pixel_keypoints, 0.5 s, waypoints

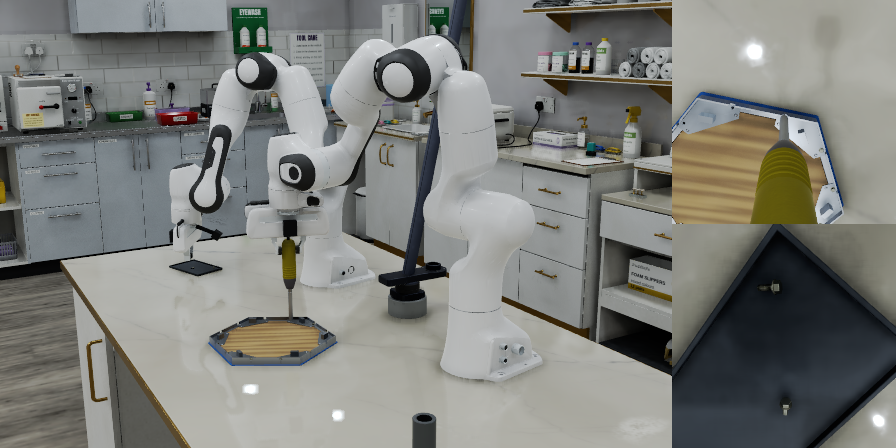R -457 98 2476, 2 97 23, -9 23 -97, 9. L -116 61 1960, 2 97 25, 98 -6 17, 34. Camera 707, -2 -97 -23

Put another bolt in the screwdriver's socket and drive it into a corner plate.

R350489500354543502352548498 L451463499462533499443535500
